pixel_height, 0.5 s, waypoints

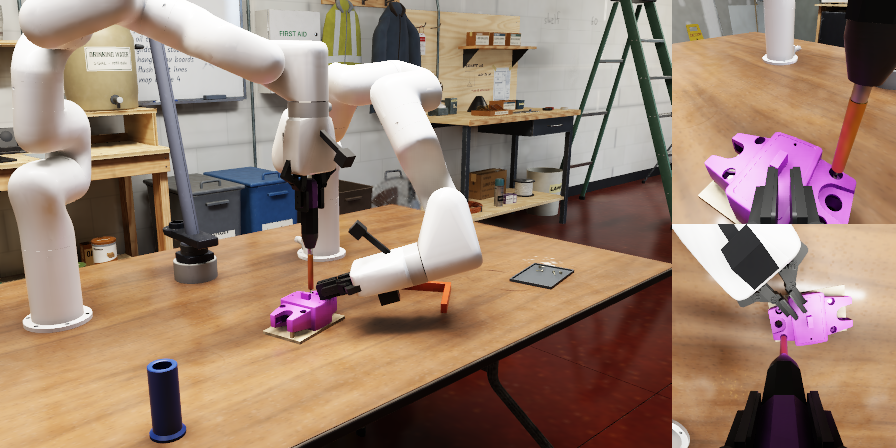R -53 234 1170, -1 100 0, -70 -1 -71, 32. L -15 398 1119, -95 30 9, 10 0 100, 8. Camera 472, 0 24 97, 100 2 0

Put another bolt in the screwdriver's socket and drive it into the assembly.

R308198233500500500468 L330290067501500499501
